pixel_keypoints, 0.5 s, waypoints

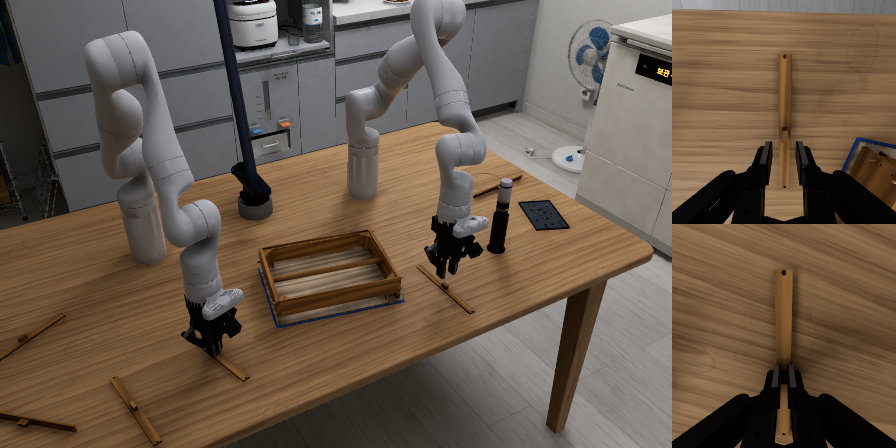R -260 256 1301, 2 83 55, -68 41 -60, 7. L 265 102 1461, 1 84 55, -87 28 -41, 26. Camera 955, -1 -84 -55

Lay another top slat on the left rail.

R370614500382674498373682501 L612519513600585513615575513
